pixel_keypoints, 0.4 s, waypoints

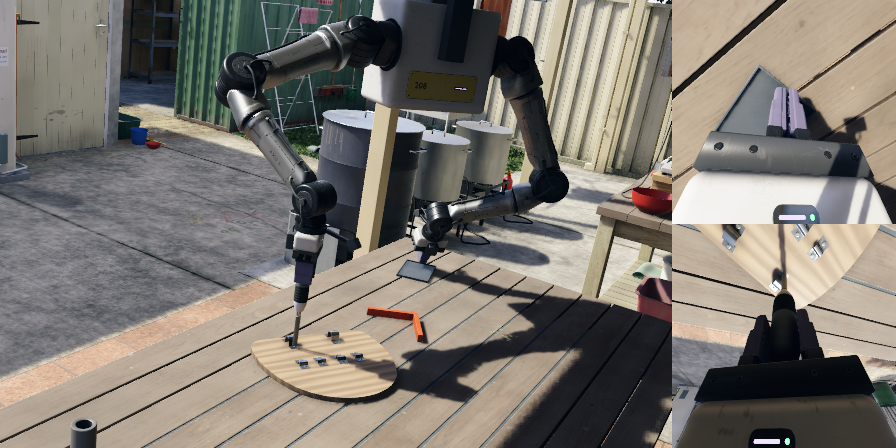R -68 110 1644, -13 94 31, -13 29 -95, 31. L 269 102 2344, -21 69 69, 97 6 23, 2. Base. Camera 801, 13 -94 -30

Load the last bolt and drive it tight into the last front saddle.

R475499501469574492467579510 L597499498591538498581538498 B500500500
